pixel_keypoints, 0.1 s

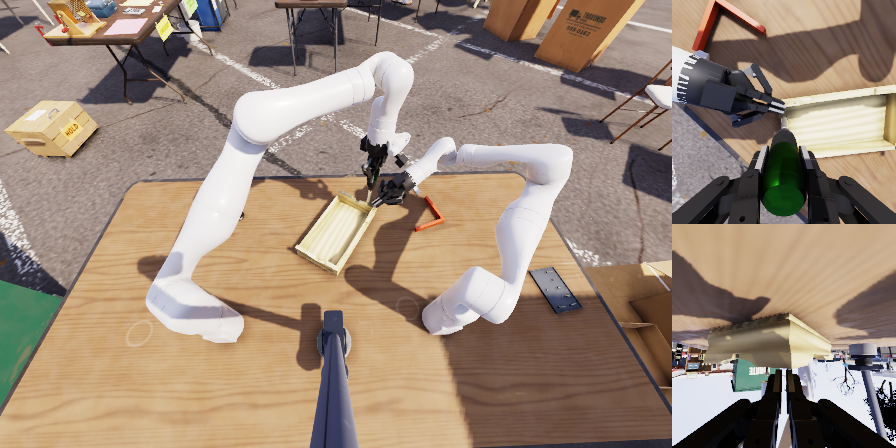R 164 -86 926, -80 59 10, 49 73 -47, 5. L 126 -170 800, 1 54 84, -62 66 -42, 32. Camera 1573, 0 -54 -84

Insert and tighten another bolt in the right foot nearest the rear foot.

R567438502538461505544471499 L542379499535425507538420490
